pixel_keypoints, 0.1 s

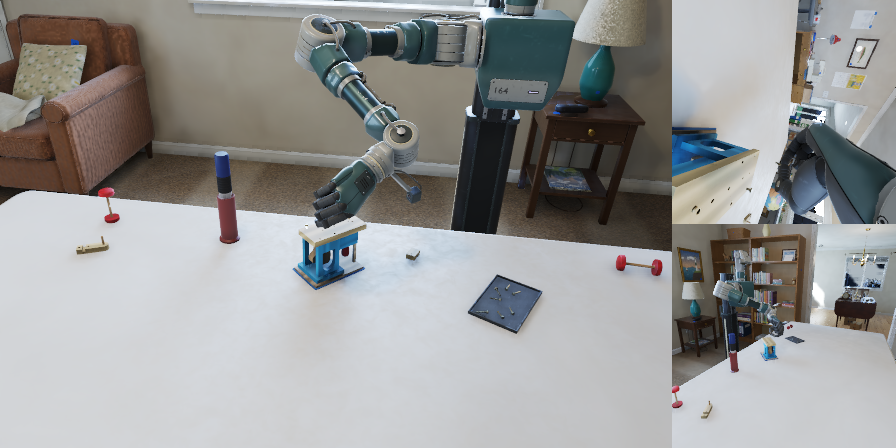R -42 -10 1021, -83 41 38, -14 50 -85, 0, tips 17 40 106, 19 53 108, 7 44 71, -10 40 63, -22 40 57. Base. Camera 662, 1 -86 -51

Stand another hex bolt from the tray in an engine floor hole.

R536456502479481495478489495t500500499i500499500m500500500r500500500l500500500 B500500500
